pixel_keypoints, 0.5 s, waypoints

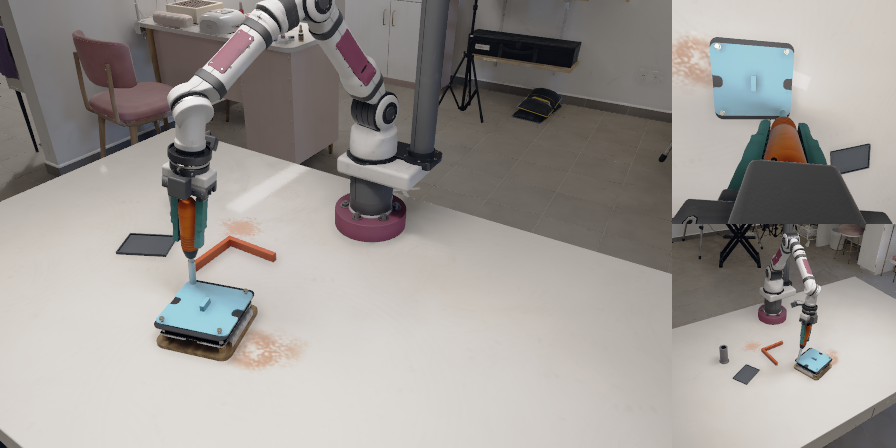R -261 23 952, -16 84 52, -94 -28 18, 31. Camera 1455, 0 -85 -53

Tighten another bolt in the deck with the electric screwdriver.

R381464462371539486361532476
